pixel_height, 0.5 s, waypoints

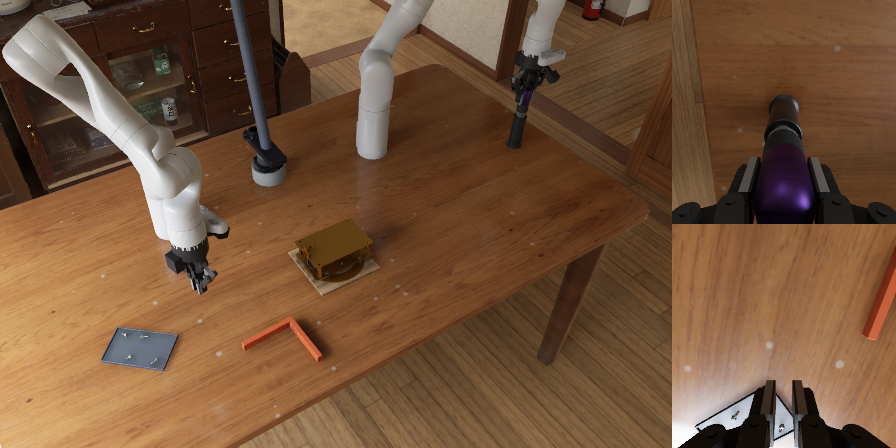R -301 1045 911, 0 100 0, 75 0 -67, 12. L 562 1012 1622, 0 100 0, -85 0 -53, 34. Camera 1194, 0 69 72, 100 0 0

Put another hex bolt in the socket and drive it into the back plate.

R134299136500569500500 L524093182500500501466
